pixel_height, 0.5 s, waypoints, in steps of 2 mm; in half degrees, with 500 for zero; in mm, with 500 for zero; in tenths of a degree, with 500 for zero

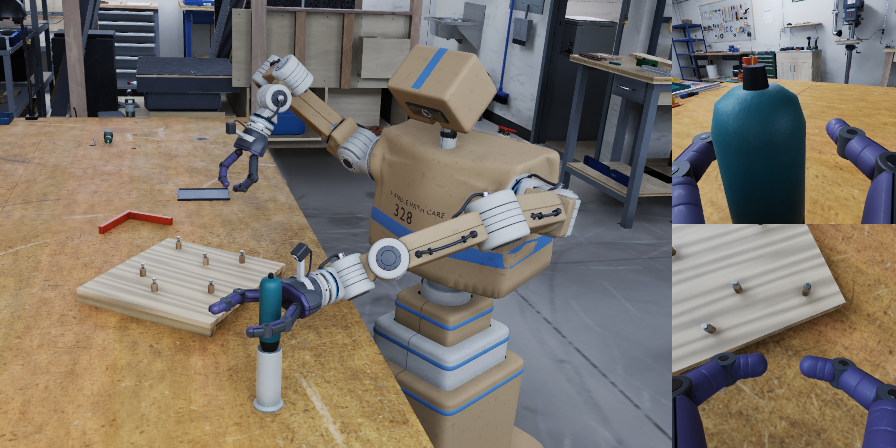R -219 521 1573, -39 85 -37, -68 1 74, 23, tips 0 -20 130, 0 19 131. L -121 509 939, -73 0 -69, -69 0 73, 72, tips 0 43 148, 0 -45 147. Base. Camera 1440, 2 35 94, 100 -5 0

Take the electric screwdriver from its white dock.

R229189460500500501501t500500500i500500500 L236317465500500500428t500417483i500533508
